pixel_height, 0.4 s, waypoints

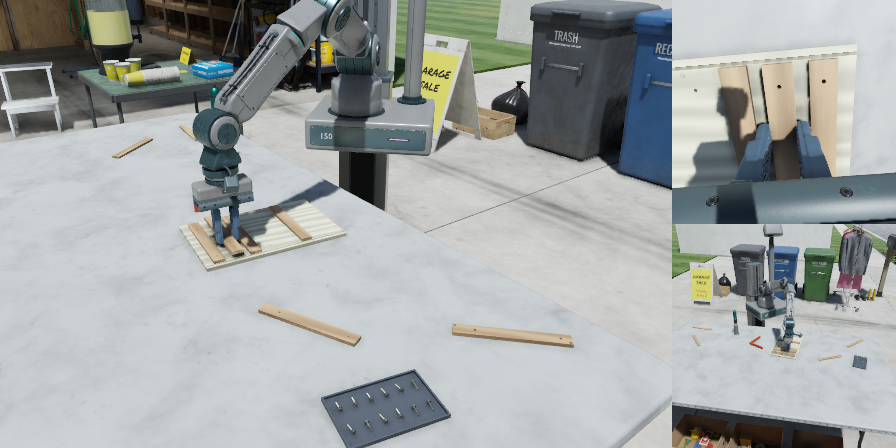R -225 524 1004, 0 100 -1, -87 0 -49, 22. Base. Camera 556, 0 44 90, 100 0 0

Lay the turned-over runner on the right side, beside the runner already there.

R226236027501501500478
